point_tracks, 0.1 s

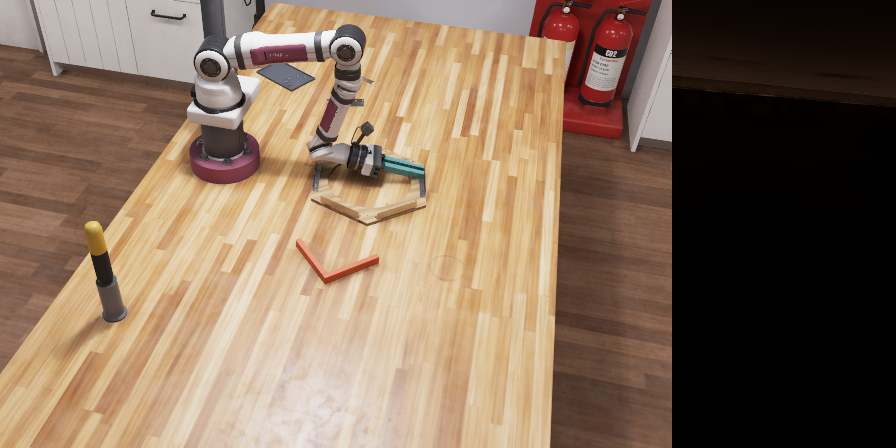R 200 -127 1783, 97 22 11, 6 -66 75, 11. Camera 1107, 2 -75 -66
0: (369.8, 159.1, 1.769)
1: (417.8, 174.3, 1.771)
2: (417.4, 166.6, 1.795)

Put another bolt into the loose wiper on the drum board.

0: (368.9, 158.0, 1.767)
1: (417.0, 174.6, 1.766)
2: (416.6, 164.3, 1.797)
